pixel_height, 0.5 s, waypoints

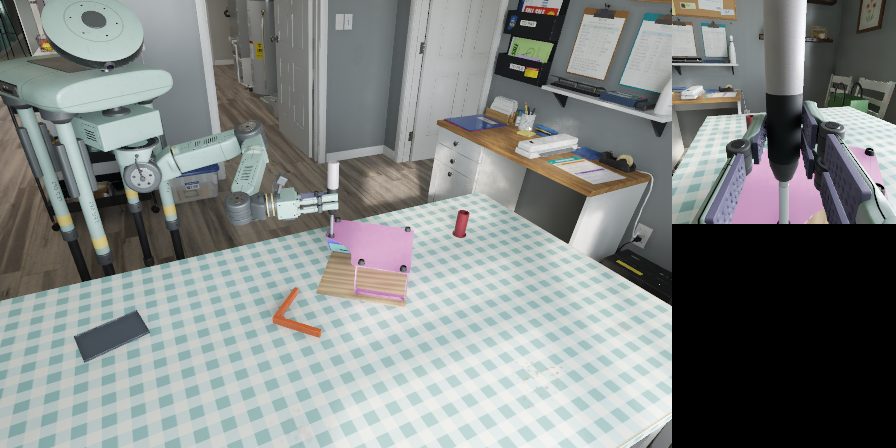R 0 528 1000, 98 -6 18, 18 -1 -98, 30. Base. Camera 777, 2 52 85, 100 -3 0

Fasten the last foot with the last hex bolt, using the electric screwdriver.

R329199244500500501470 B500500500
